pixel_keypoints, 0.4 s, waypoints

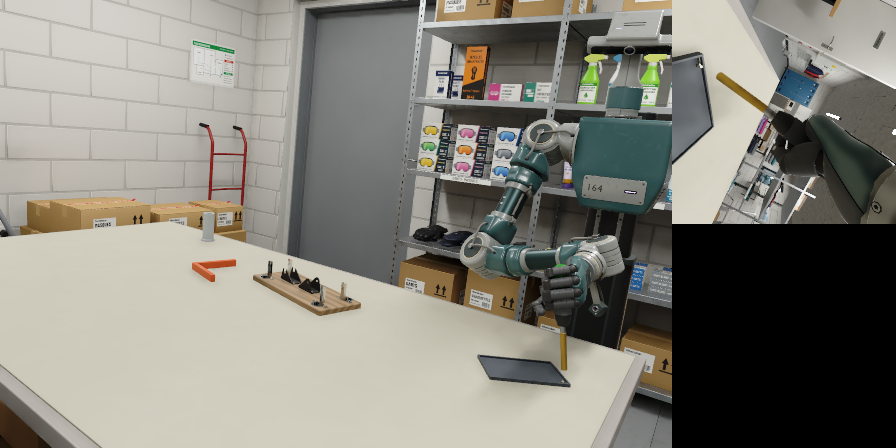R 348 138 937, -98 19 2, 2 20 -98, 0, tips 35 65 102, 20 39 66, 5 38 66, -10 35 61, -23 33 57. Base. Camera 420, 9 -98 -18

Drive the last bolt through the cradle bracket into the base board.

R731588499667621537668627533t499500500i500508491m500508493r499509496l501507491 B500501500
